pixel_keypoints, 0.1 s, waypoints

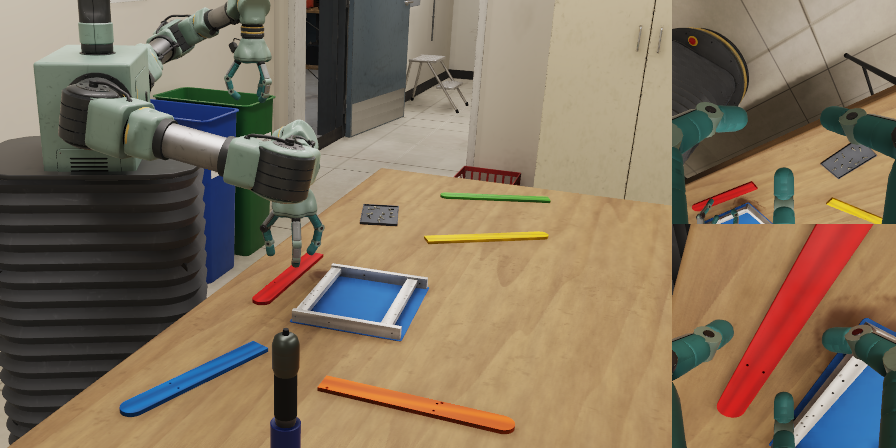R -88 63 1613, -3 94 34, 93 15 -35, 75, tips 0 -53 147, 36 21 144, -36 21 144. L -215 -332 2007, -3 94 34, 35 -31 88, 64, tips 0 40 142, 35 -20 142, -35 -20 142. Base. Camera 1421, 2 -94 -34

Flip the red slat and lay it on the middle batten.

R458464500440540500475550503t500514494i496498496m503498496 L416239500423306498409313502t500500500i500500500m500500499
